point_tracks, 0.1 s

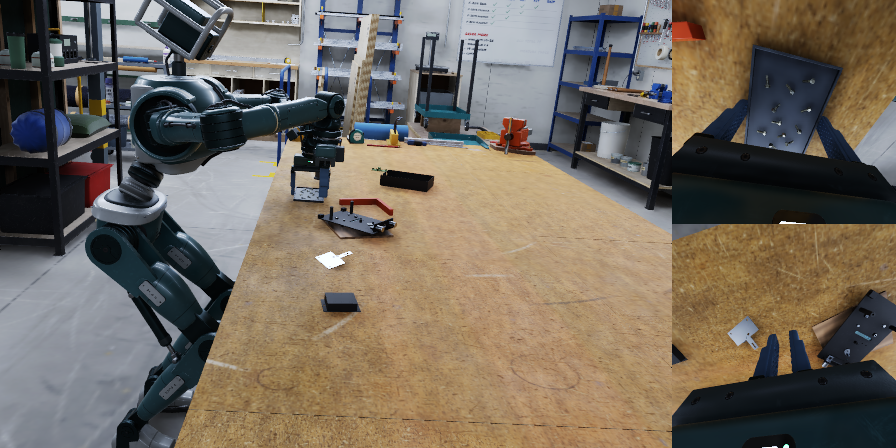R -31 -81 1488, -7 95 29, -1 -29 96, 16. L -86 -104 1971, -7 94 33, -100 -7 -3, 96. Base. Camera 511, 6 -95 -30
0: (325.2, 141.7, 1.453)
1: (322.2, 192.0, 1.471)
2: (322.3, 188.4, 1.506)
10: (310.6, 155.0, 1.932)
11: (290.7, 189.9, 1.969)
12: (326.2, 192.3, 1.973)
base: (0.000, 0.000, 0.000)

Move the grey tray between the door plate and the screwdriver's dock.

0: (325.0, 141.5, 1.453)
1: (322.0, 191.9, 1.471)
2: (322.1, 188.3, 1.505)
10: (310.8, 155.4, 1.932)
11: (292.1, 190.1, 1.970)
12: (324.5, 192.6, 1.974)
